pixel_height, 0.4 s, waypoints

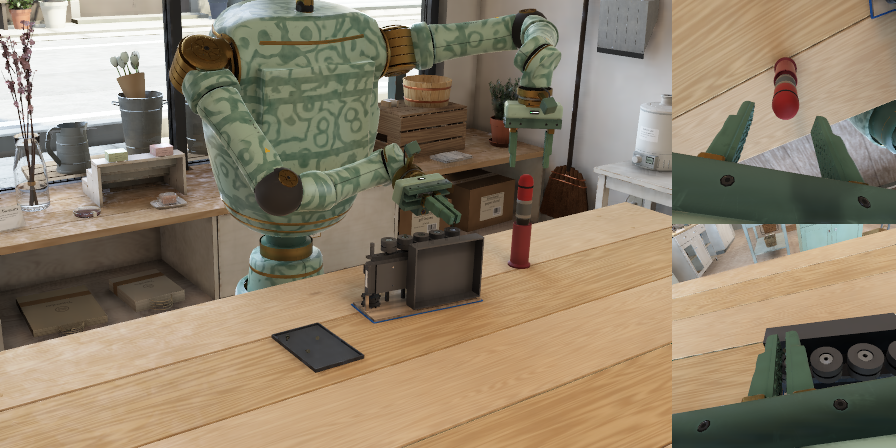R 229 524 1577, 53 27 -80, -83 -1 -55, 6. L 403 450 1721, 1 100 1, -99 1 11, 56. Base. Camera 680, 0 32 95, 100 -1 0

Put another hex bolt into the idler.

R450219149500500500494 L528160230
